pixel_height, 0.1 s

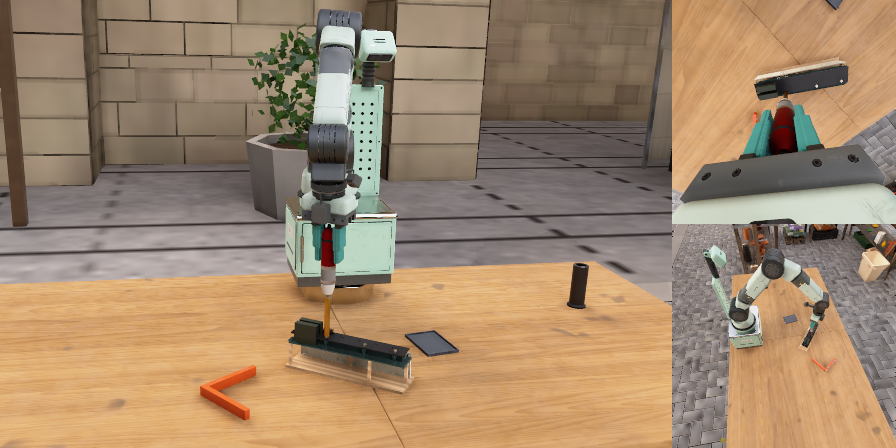R 0 440 1390, 4 100 7, 91 0 -41, 30. Camera 693, 1 26 97, 100 -3 0

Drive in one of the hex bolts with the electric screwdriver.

R328258244502500502470
